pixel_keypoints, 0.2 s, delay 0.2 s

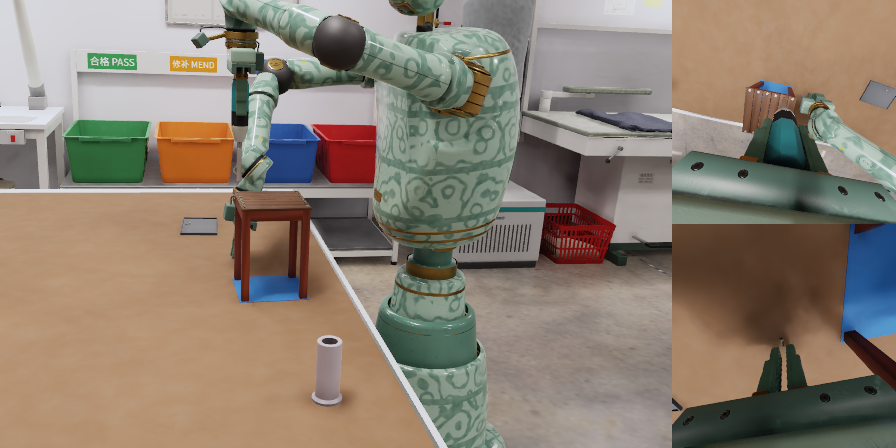R -234 67 1703, -22 95 22, 28 28 -92, 8. L -196 -237 1488, -5 96 28, -22 -29 93, 34. Base. Camera 588, 5 -96 -28

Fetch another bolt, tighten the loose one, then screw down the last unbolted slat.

R409478502398547505400555501 L405235500404324489404326511 B500500500
